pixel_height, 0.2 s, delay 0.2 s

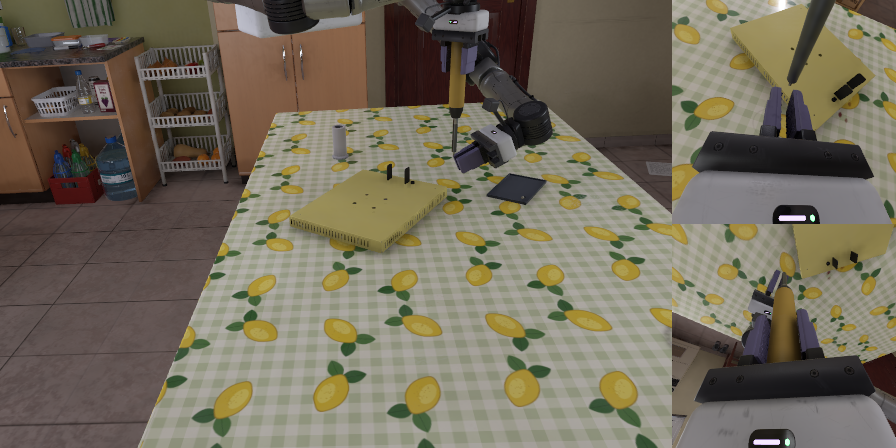R 231 241 1108, -1 100 0, -75 -1 66, 31. L 252 450 1112, -90 40 -18, -20 0 98, 11. Base. Camera 571, -3 47 88, 100 6 0

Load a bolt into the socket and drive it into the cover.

R444063337500500500469 L470157125496503489500
